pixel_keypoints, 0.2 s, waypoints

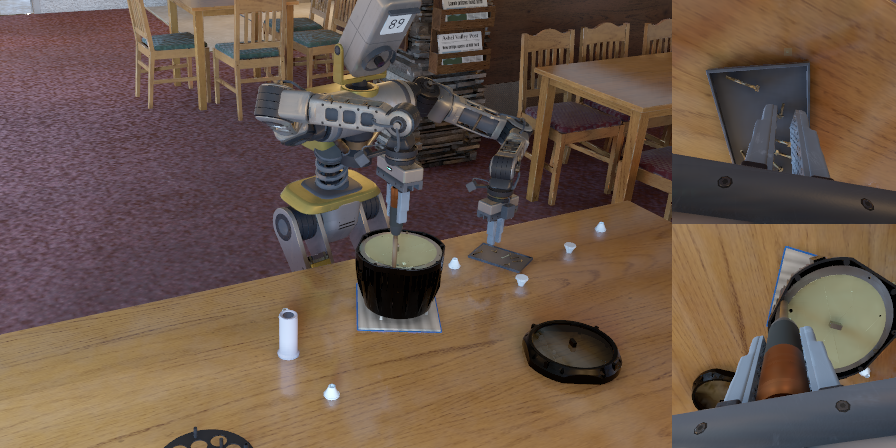R 130 -22 1665, -2 90 43, -46 -39 80, 31. L 430 40 2116, -2 90 44, 79 -25 56, 14. Base. Camera 991, 2 -90 -44

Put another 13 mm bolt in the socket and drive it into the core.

R563409500561489508557483493 L661460500660518500652523500 B500500500
